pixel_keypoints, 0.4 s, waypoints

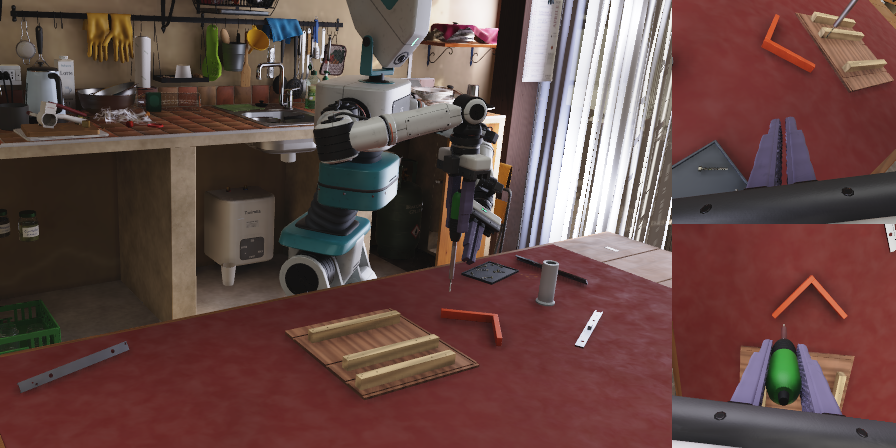R 272 2 1631, -5 96 29, 49 28 -83, 30. L 351 89 1916, -28 78 -56, -81 -51 -30, 6. Base. Camera 702, 5 -95 -29

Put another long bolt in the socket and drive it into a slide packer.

R620437448612516442616521456 L642485499632543511638549518 B500500500
